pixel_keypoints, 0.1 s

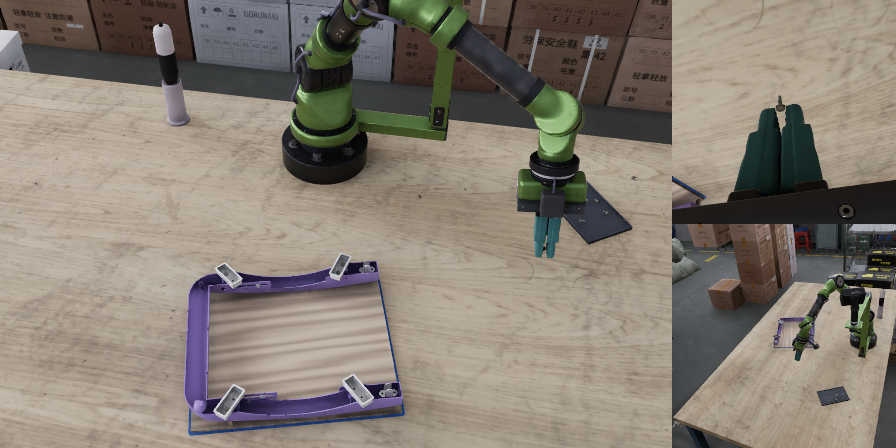R 323 35 1141, 5 86 51, 98 5 -19, 6. Camera 961, 0 -70 -71

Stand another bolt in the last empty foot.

R694445488679549484694553483
